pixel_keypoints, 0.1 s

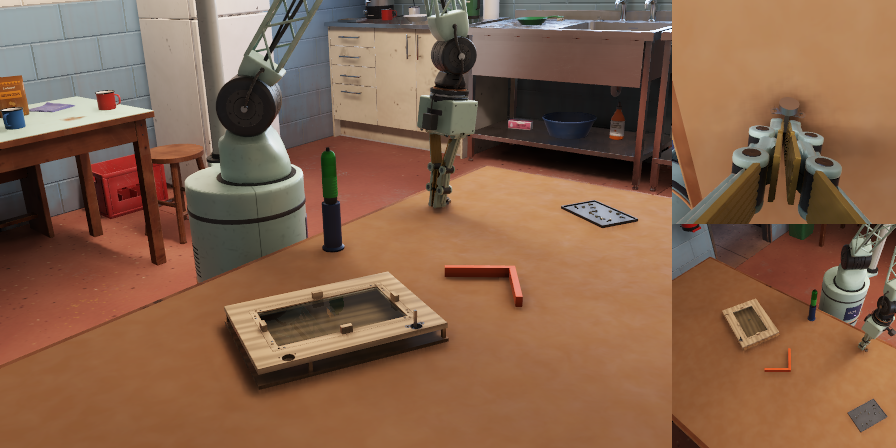R 247 -63 1701, -6 96 29, 55 27 -79, 3. Base. Camera 574, -5 -94 -35

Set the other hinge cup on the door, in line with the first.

R607381492600453491604455494 B500500500
